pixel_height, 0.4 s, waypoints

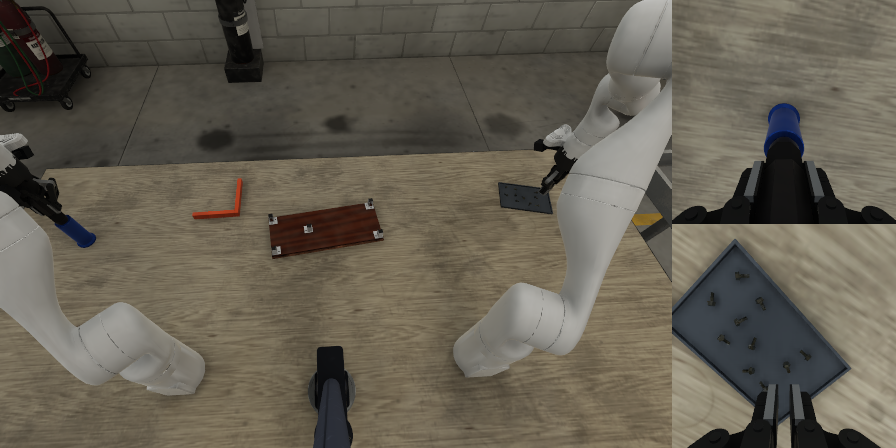R 611 747 616, 0 100 0, 80 0 60, 8. L -703 650 477, 0 100 0, 98 0 21, 28. Camera 813, 0 84 55, 100 0 0

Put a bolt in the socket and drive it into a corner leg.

R545190046501470500501 L044205161500500500472
